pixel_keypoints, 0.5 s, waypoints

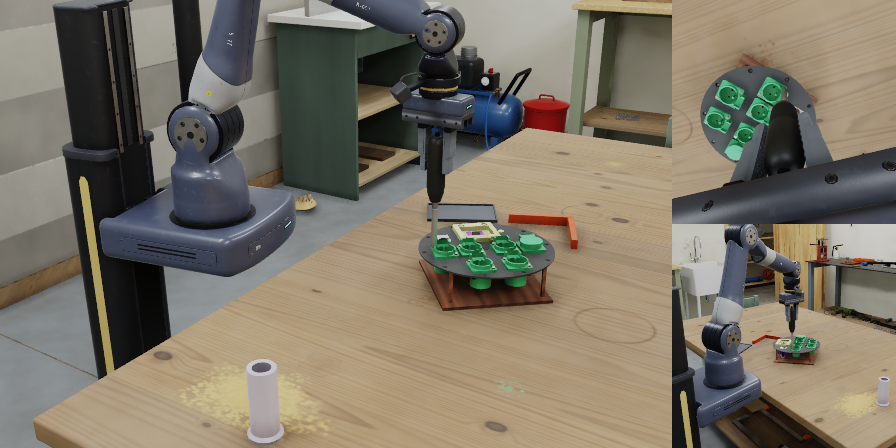R 170 -101 1377, 2 92 38, -82 -20 54, 31. Base. Camera 652, -2 -93 -38

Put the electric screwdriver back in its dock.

R582283447585395455574393443 B500500500
